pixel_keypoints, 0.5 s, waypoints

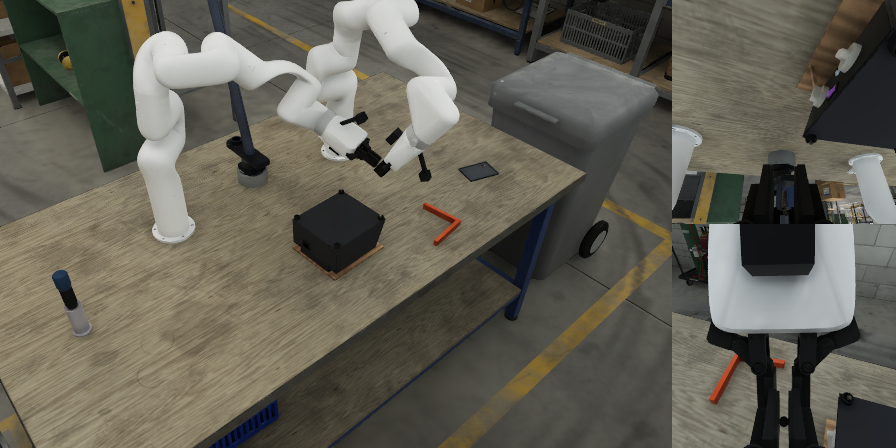R 100 -188 1659, 80 60 -6, -48 57 -67, 6. L 137 -161 1655, -52 44 73, -48 55 -68, 14. Camera 1172, 1 -76 -65

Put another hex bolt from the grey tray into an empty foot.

R499360498533396496531401499 L576382503548420505553414501
